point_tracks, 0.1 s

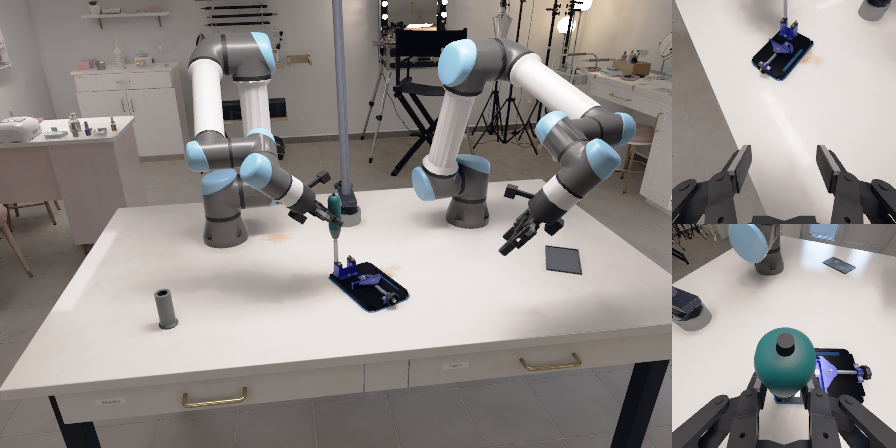R -11 -14 1383, 65 41 63, 53 35 -77, 35. L 410 41 1211, -51 65 57, 40 -41 82, 70. Camera 785, -3 -90 -44
0: (300.0, 198.3, 1.307)
1: (325.6, 214.4, 1.405)
2: (336.2, 221.4, 1.362)
10: (544.9, 206.7, 1.143)
11: (509.8, 232.4, 1.248)
12: (505.2, 248.9, 1.174)

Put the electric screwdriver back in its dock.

0: (299.9, 197.1, 1.306)
1: (326.5, 214.1, 1.399)
2: (335.2, 219.7, 1.365)
10: (545.0, 206.7, 1.143)
11: (509.8, 232.4, 1.248)
12: (505.3, 248.9, 1.174)
